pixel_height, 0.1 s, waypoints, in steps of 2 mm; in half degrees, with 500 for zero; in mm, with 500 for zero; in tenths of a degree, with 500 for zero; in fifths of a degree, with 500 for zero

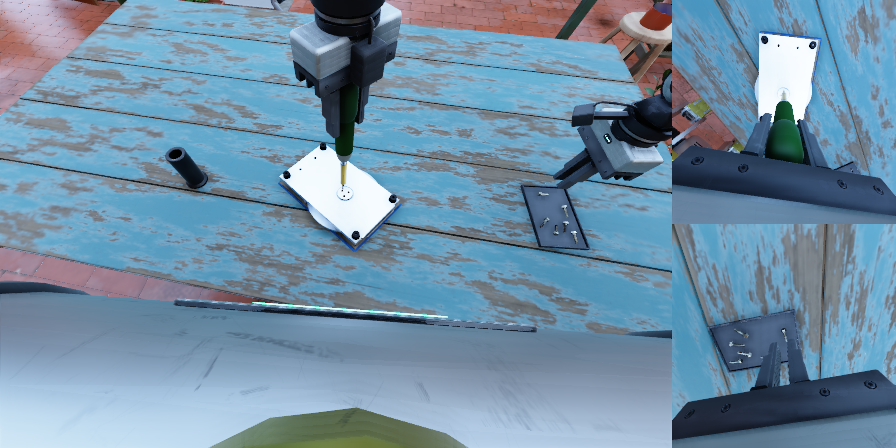R 454 403 295, -4 100 1, 4 -1 100, 11. L 13 253 287, 1 100 -1, 78 -1 62, 34. Base. Head 4 64. Camera 1228, 0 90 44, 100 0 0

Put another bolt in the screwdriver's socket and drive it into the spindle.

R558184402499499496500 L344119488500500500466 B500500500
